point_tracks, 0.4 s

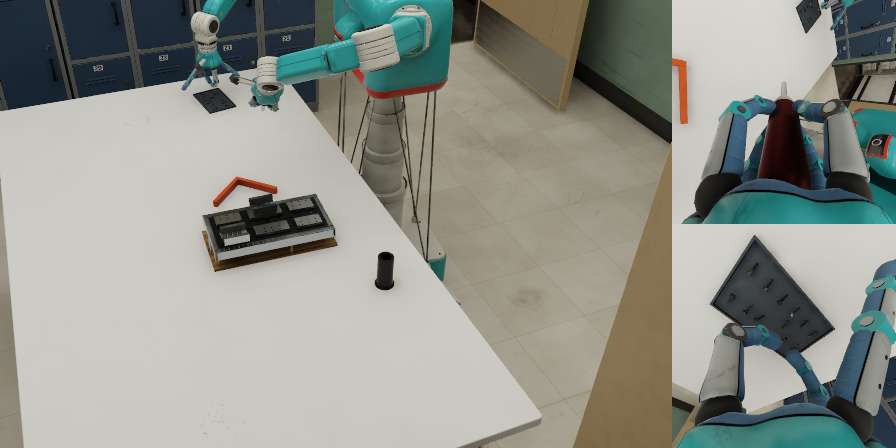R -419 -468 2533, -1 79 61, -51 -53 68, 12, tips 0 -13 112, 96 0 108, 0 13 112, -96 0 108. L -192 -341 2046, -15 12 98, -56 -83 1, 27, tips 0 21 123, 21 0 123, 0 -19 122, -19 0 122. Base. Camera 1233, 1 -79 -61
0: (207.0, 50.5, 2.459)
1: (212.3, 85.7, 2.522)
2: (208.5, 81.8, 2.544)
3: (0.000, -0.013, 0.112)
4: (0.096, 0.000, 0.108)
5: (0.000, 0.013, 0.112)
6: (-0.096, 0.000, 0.108)
10: (267.2, 84.3, 1.928)
11: (259.7, 90.3, 2.046)
12: (269.2, 104.6, 2.045)
13: (0.000, 0.021, 0.123)
14: (0.021, 0.000, 0.123)
15: (0.000, -0.019, 0.122)
16: (-0.019, 0.000, 0.122)
base: (0.000, 0.000, 0.000)

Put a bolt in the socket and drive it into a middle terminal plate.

0: (206.8, 51.3, 2.462)
1: (212.3, 86.5, 2.524)
2: (208.3, 82.6, 2.546)
5: (0.000, 0.014, 0.112)
10: (267.3, 84.0, 1.927)
11: (261.3, 92.3, 2.045)
12: (267.8, 101.9, 2.045)
13: (0.002, -0.009, 0.103)
14: (-0.019, 0.008, 0.089)
15: (0.011, 0.010, 0.103)
16: (0.011, 0.010, 0.101)
